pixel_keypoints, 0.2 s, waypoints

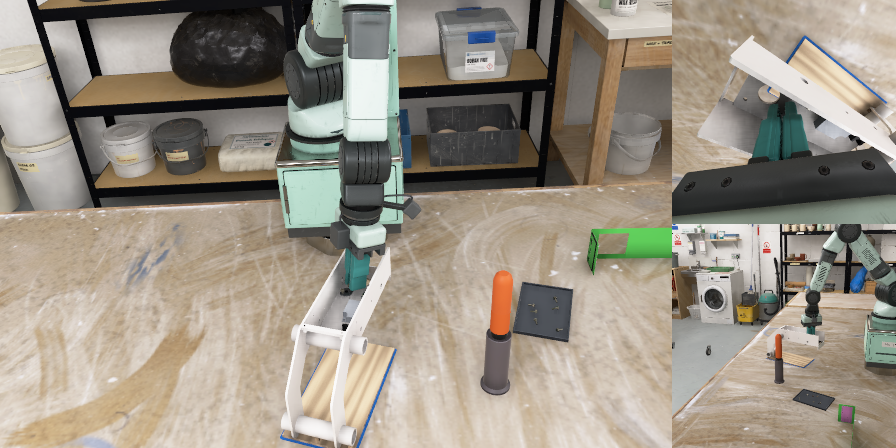R 34 95 1101, -4 87 49, 42 47 -78, 6. Camera 1579, -8 -84 -54

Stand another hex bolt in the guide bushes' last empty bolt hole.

R523491501516578499521588503
